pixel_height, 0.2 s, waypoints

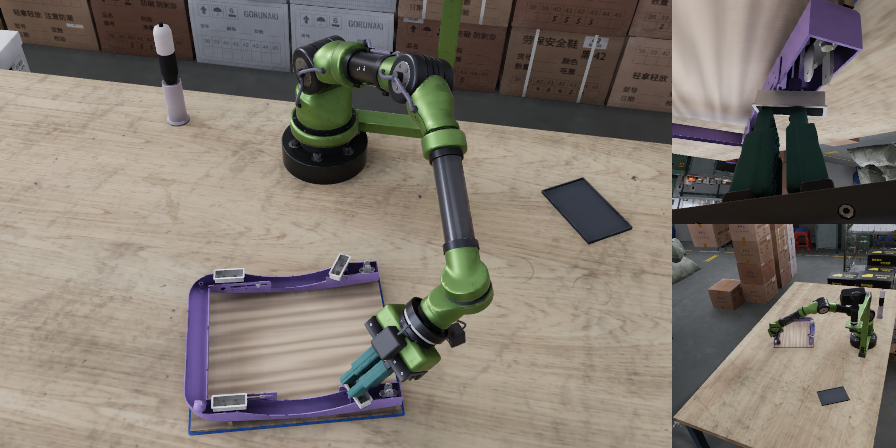R 28 893 567, -65 73 -20, 50 21 -84, 11. Camera 961, 0 71 70, 100 0 0

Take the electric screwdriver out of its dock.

R354380072500500500540
